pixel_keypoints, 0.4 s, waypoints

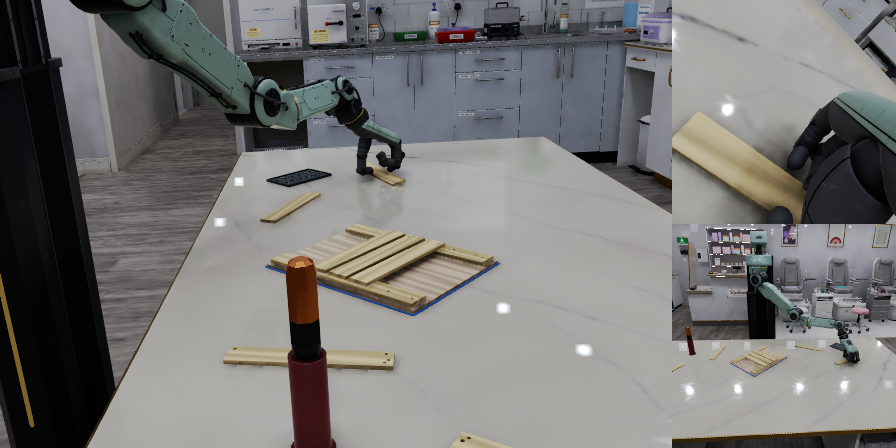R 118 -131 1777, 5 95 32, 93 -17 34, 23, tips 22 27 127, 22 88 130, 8 52 89, -13 48 79. Base. Camera 445, -5 -95 -32

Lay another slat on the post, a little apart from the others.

R542362501534430500551426501t500495503i500501500m500500500r500500500
